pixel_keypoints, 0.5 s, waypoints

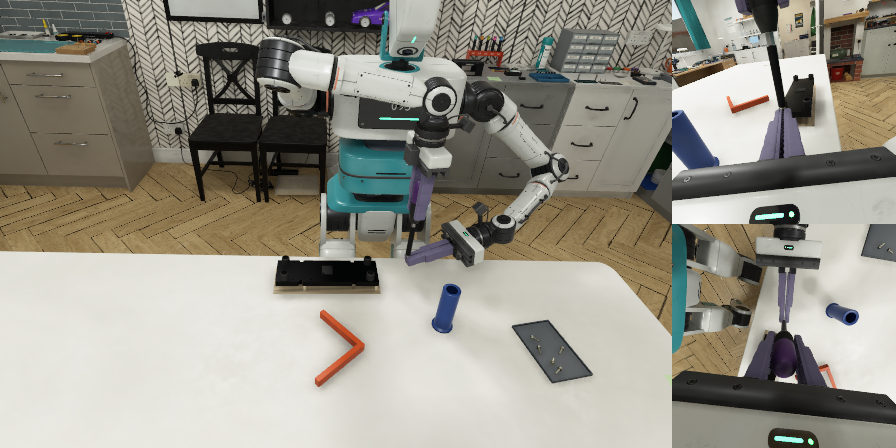R 183 -32 906, -4 81 58, 21 58 -79, 31. L 187 88 995, -95 29 -14, -29 -56 78, 2. Base. Camera 718, 4 -81 -58

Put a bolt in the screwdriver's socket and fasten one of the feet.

R588407500576471496582485504 L616530500570543504576557494 B500500500
